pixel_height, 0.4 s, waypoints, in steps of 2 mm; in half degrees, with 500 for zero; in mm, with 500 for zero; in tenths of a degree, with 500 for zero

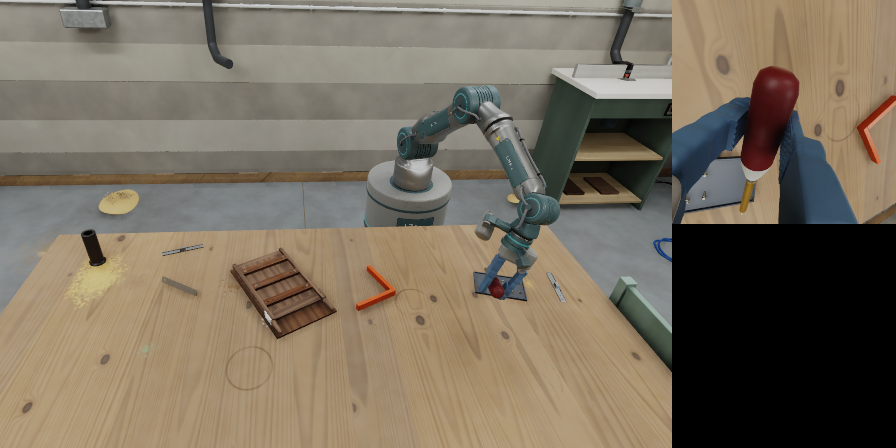R 429 791 872, -35 93 -13, -90 -29 32, 32. Base. Camera 1654, 2 56 82, 100 -3 0

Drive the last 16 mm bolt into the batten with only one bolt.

R438260475485531520490
